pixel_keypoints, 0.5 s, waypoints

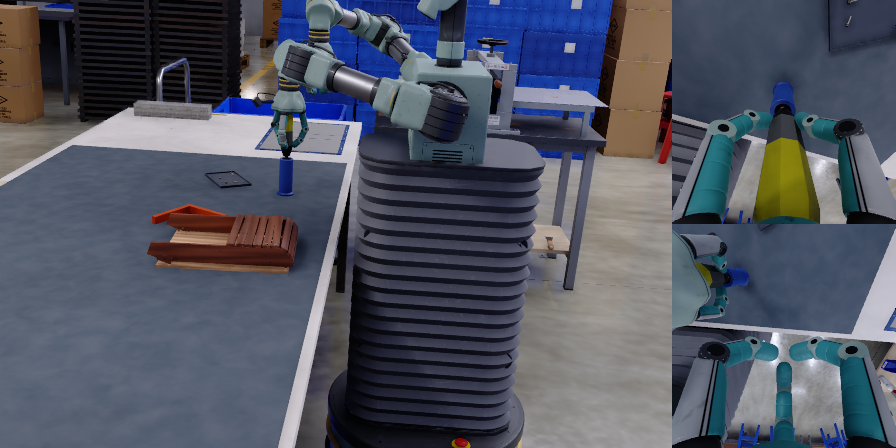R -57 -379 2237, -5 94 33, 48 -26 83, 15, tips 0 -15 133, 13 8 133, -13 8 132. L -138 -228 2157, -7 94 33, -72 -27 64, 27, tips 0 21 145, 18 -12 145, -18 -11 146. Base. Camera 652, 5 -94 -33

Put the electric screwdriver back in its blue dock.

R481242500476306498484304502t500500500i500501500m500500500 L452322502447383500454387504t499473485i469521476m534521473 B500500500
